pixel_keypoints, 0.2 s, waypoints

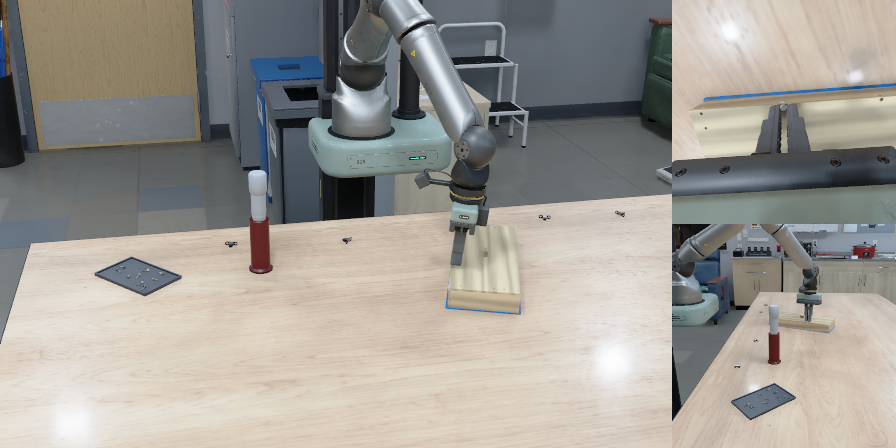R 232 64 1672, -9 91 39, 17 -37 91, 6. Base. Camera 771, 0 -92 -39

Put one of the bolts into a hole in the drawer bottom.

R628463500617555497619542504
